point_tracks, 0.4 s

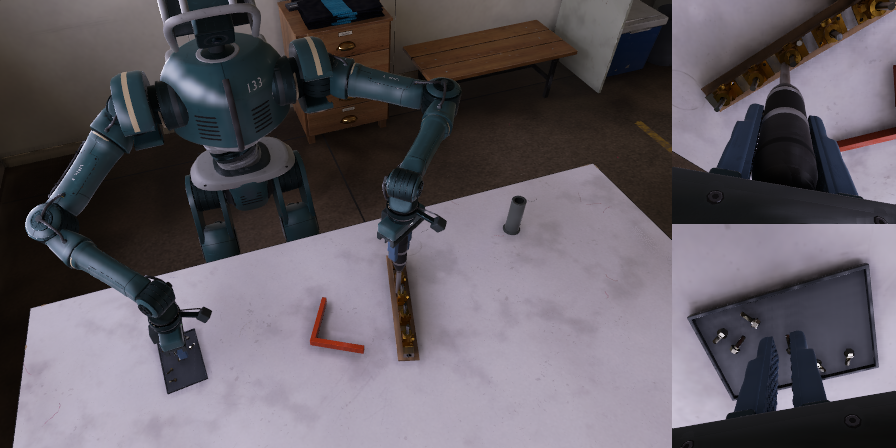R -365 300 1245, 5 69 72, 33 67 -66, 12. L 147 61 1220, 4 67 74, -68 56 -48, 33. Base. Camera 1123, -5 -69 -72
0: (166.9, 321.4, 1.158)
1: (180.2, 344.1, 1.255)
2: (182.1, 355.1, 1.234)
10: (401.0, 213.6, 1.131)
11: (390.8, 255.8, 1.207)
12: (405.1, 242.5, 1.232)
base: (0.000, 0.000, 0.000)

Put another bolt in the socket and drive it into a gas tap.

0: (167.1, 321.5, 1.158)
1: (180.3, 344.1, 1.255)
2: (182.2, 355.2, 1.234)
10: (401.0, 214.9, 1.136)
11: (395.3, 252.9, 1.219)
12: (400.6, 248.0, 1.229)
